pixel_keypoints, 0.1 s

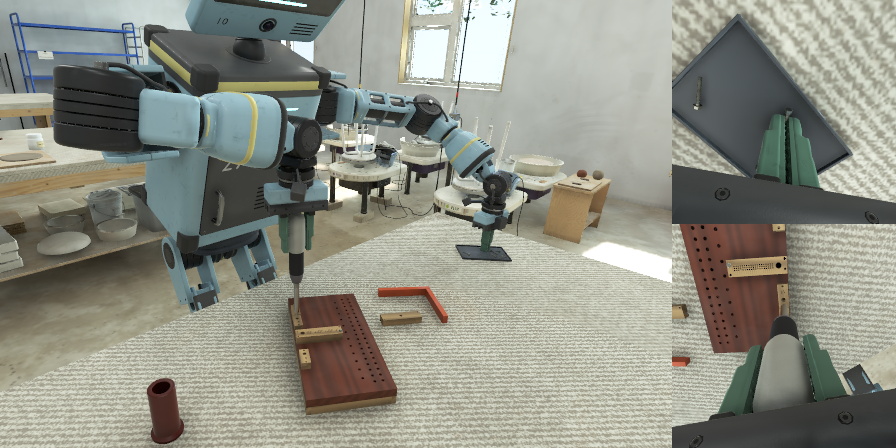R -77 39 796, -3 93 37, -93 11 -35, 35. L 471 74 1293, -4 93 37, 82 -18 54, 2. Base. Camera 1303, 4 -93 -37

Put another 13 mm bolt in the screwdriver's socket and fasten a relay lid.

R459441501465529493455530508 L654477498648530495646532499
